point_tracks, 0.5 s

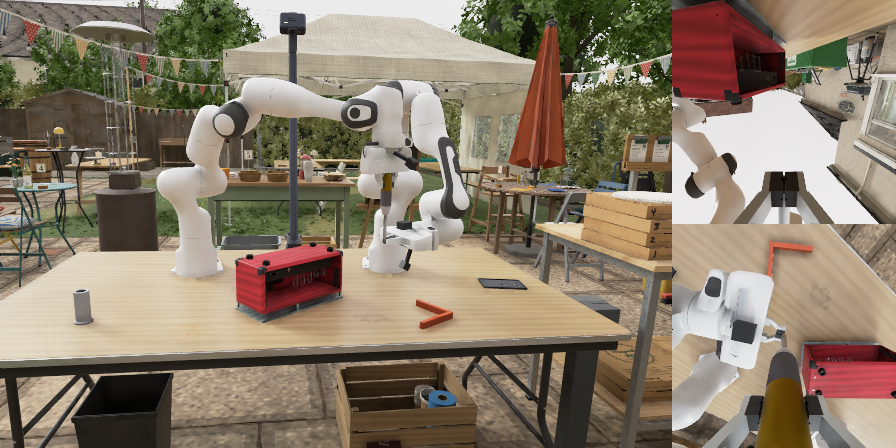R 152 -120 1398, 0 98 18, -72 13 -68, 34. L 160 52 1438, -88 13 -45, 47 18 -86, 2. Camera 1281, 2 -98 -19
0: (386.1, 142.7, 1.376)
1: (391.0, 182.5, 1.417)
2: (379.5, 183.7, 1.380)
10: (417.6, 234.3, 1.493)
11: (388.7, 240.5, 1.429)
12: (384.7, 239.0, 1.448)

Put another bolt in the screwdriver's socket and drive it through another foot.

0: (385.9, 142.3, 1.377)
1: (390.0, 182.2, 1.413)
2: (380.6, 183.2, 1.383)
10: (418.1, 234.2, 1.493)
11: (390.3, 240.8, 1.424)
12: (384.1, 238.5, 1.453)
